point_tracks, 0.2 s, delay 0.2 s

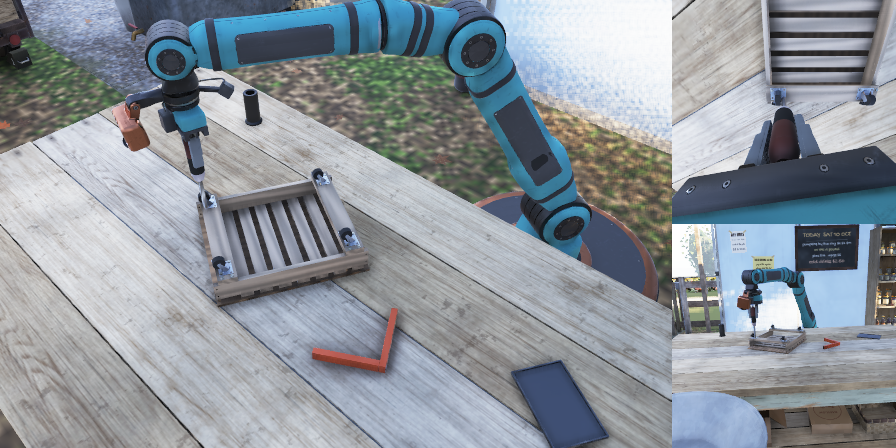R -281 -135 1164, 2 74 68, 51 58 -64, 30. Base. Camera 889, -1 -73 -68
0: (181.5, 102.1, 1.082)
1: (189.0, 148.9, 1.180)
2: (197.8, 161.5, 1.148)
base: (0.000, 0.000, 0.000)

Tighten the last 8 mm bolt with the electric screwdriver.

0: (182.4, 76.7, 1.077)
1: (192.1, 129.3, 1.165)
2: (195.7, 134.1, 1.152)
